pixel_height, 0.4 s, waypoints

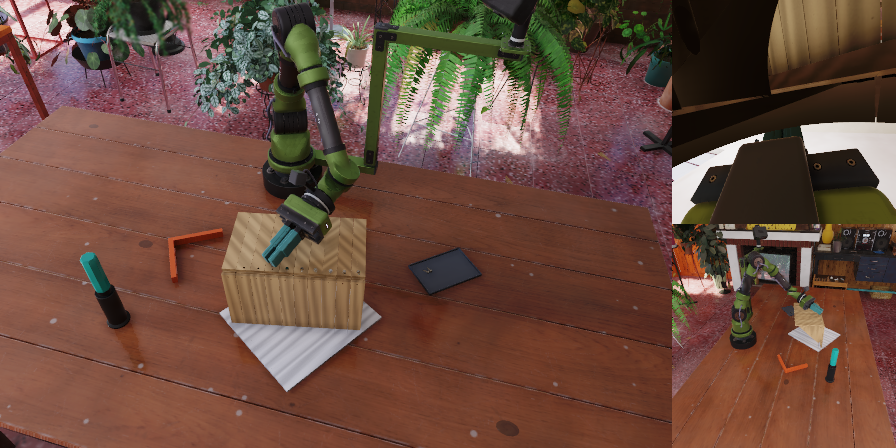R -103 680 609, -59 34 -73, 78 0 -63, 6. Camera 887, 2 70 72, 100 -2 0

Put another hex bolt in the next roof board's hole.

R272257202500500500494
